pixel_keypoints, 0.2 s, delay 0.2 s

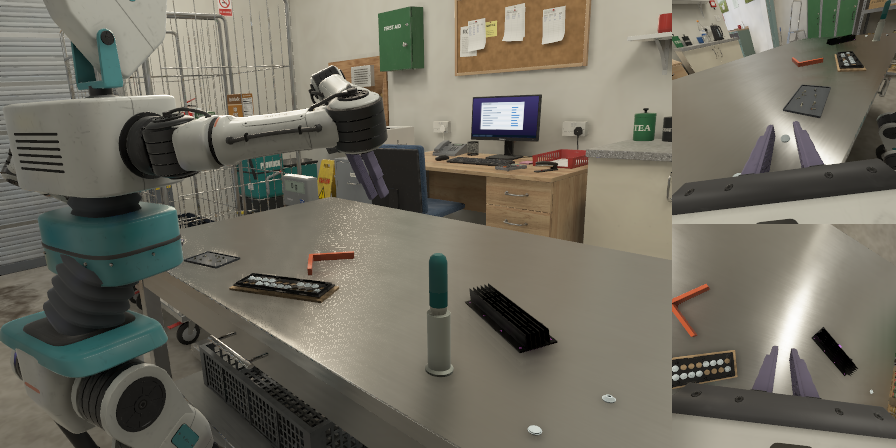R 92 -72 1158, 42 84 34, 72 -8 -69, 22. L -511 65 1656, 93 38 -1, -11 25 -96, 34. Base. Camera 472, -6 -97 -25

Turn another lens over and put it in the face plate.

L308509501 B500500500
